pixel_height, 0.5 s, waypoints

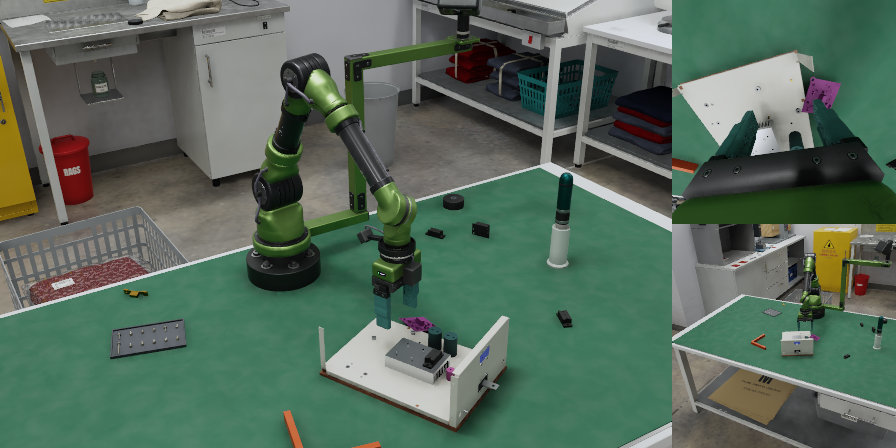R 83 830 1233, 0 100 1, 63 0 77, 78. Camera 905, -2 46 89, 100 4 0

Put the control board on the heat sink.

R408306067489520508488
